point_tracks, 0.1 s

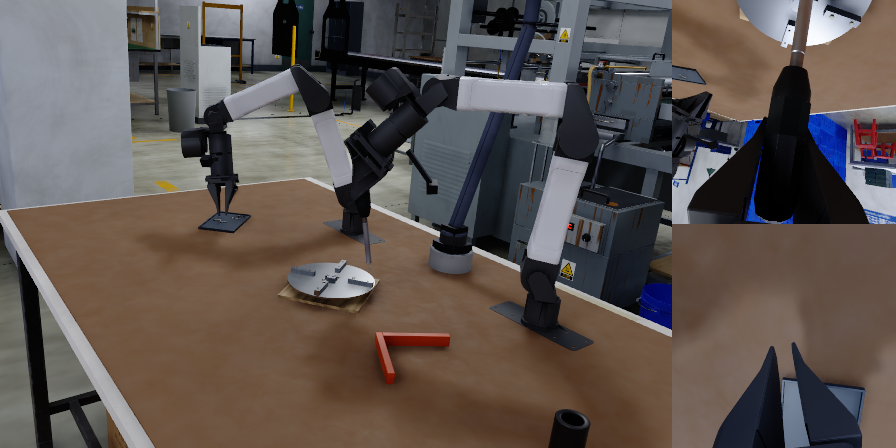R -278 -32 1506, 7 100 -1, -100 7 -5, 14. L 45 -62 1210, -71 60 36, -23 29 -93, 29. Camera 531, 6 -95 -31
0: (218.2, 161.1, 1.507)
1: (228.6, 209.4, 1.507)
2: (214.4, 210.4, 1.505)
10: (403.4, 152.6, 1.166)
11: (355.2, 194.8, 1.187)
12: (359.9, 188.7, 1.232)

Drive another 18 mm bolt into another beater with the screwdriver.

0: (217.1, 158.8, 1.537)
1: (224.5, 206.7, 1.545)
2: (212.4, 206.8, 1.549)
10: (403.4, 155.7, 1.166)
11: (355.7, 197.2, 1.192)
12: (359.3, 192.3, 1.227)
